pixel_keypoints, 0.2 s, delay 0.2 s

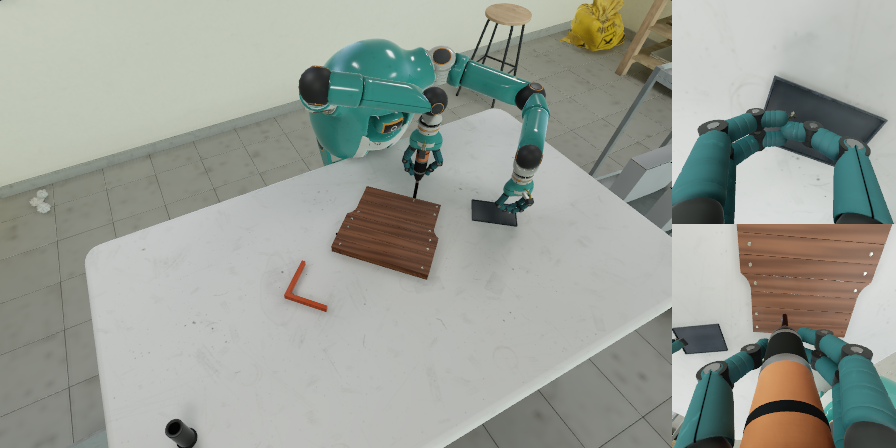R 253 -163 1228, 1 64 77, -97 -18 17, 25, tips 0 -22 145, 12 22 146, -12 19 146. L 584 -45 1371, 10 64 76, -99 14 1, 0, tips 0 6 128, 12 -4 129, -12 -4 130. Base. Camera 1065, -1 -64 -77

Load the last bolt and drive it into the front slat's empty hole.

R589370500588418501578416499t500515494i500485495m500492497 L673419493655462487661463488t500499499i500501500m500502499
